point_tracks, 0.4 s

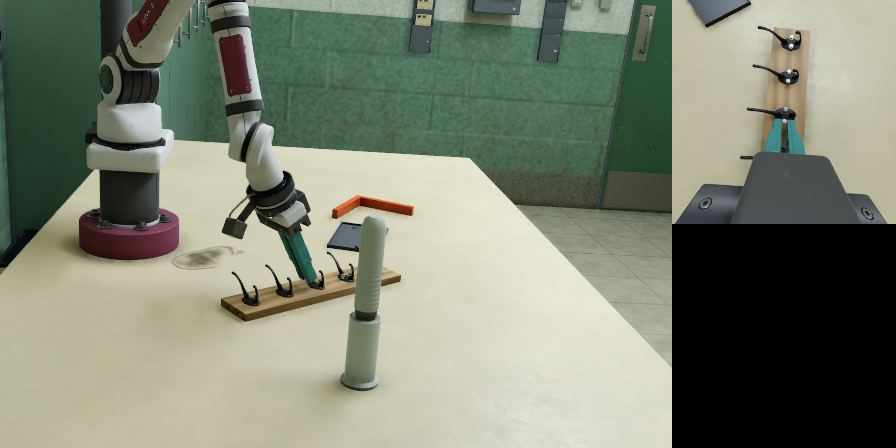R -46 75 1237, 29 77 57, 64 29 -71, 6. Camera 1252, 8 -95 -31
0: (279.7, 211.1, 1.169)
1: (300.1, 268.6, 1.247)
2: (310.5, 274.2, 1.228)

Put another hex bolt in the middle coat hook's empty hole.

0: (280.0, 212.9, 1.170)
1: (301.6, 271.0, 1.246)
2: (309.6, 275.3, 1.231)
